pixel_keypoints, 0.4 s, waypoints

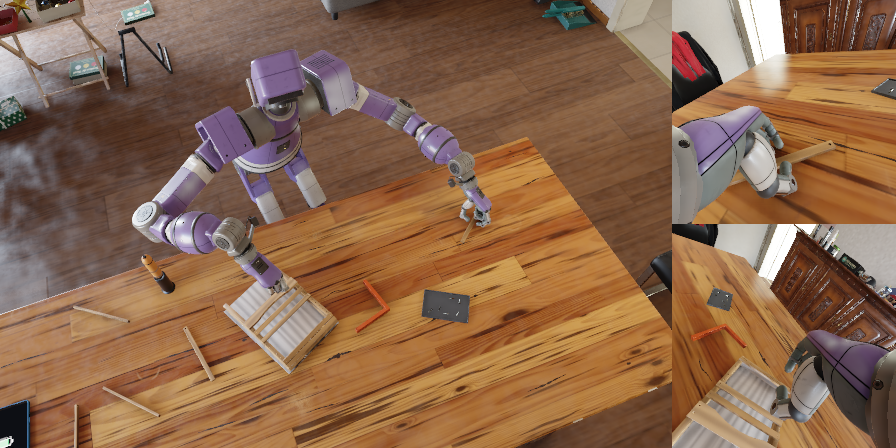R -176 174 1534, 7 53 85, 76 52 -39, 14, tips 18 27 107, 17 67 108, 6 44 74, -10 40 66. L 481 0 1892, -15 80 58, -87 -39 31, 13, tips 17 -27 106, 17 -67 108, 7 -44 74, -10 -41 66. Base. Camera 2397, -7 -53 -84

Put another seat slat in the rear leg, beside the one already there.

R430560500435585499441593501i500500500m500499500r500501499 L644461508628499508640506506t500500500i500500500m500500500r500500500
